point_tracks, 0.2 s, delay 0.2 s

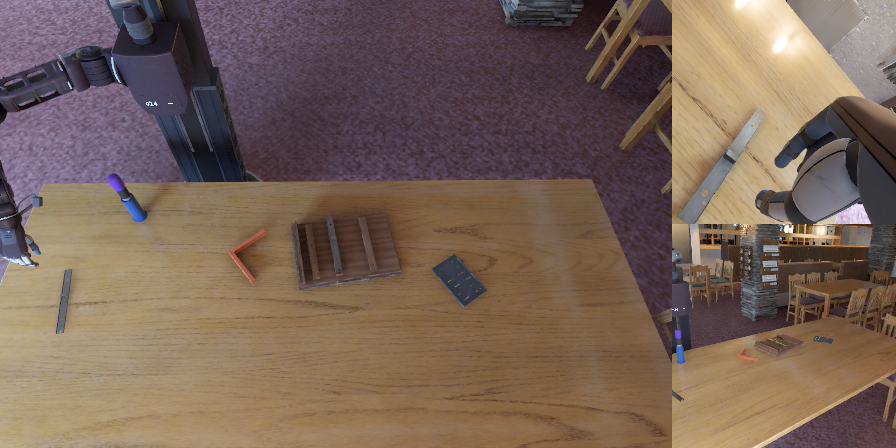R -830 94 1153, -2 52 85, 21 83 -51, 12, tips 13 22 105, 13 57 106, 6 37 63, -8 34 55, -18 33 50. Base. Camera 1180, 2 -52 -85
0: (6.7, 235.5, 1.051)
1: (36.0, 252.0, 1.161)
2: (34.2, 262.2, 1.145)
3: (0.013, 0.022, 0.105)
4: (0.013, 0.057, 0.106)
5: (0.006, 0.037, 0.063)
6: (-0.008, 0.034, 0.055)
7: (-0.018, 0.033, 0.050)
base: (0.000, 0.000, 0.000)

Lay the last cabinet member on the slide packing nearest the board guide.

0: (24.8, 261.9, 1.085)
1: (51.2, 275.9, 1.194)
2: (49.7, 285.7, 1.179)
4: (0.013, 0.056, 0.106)
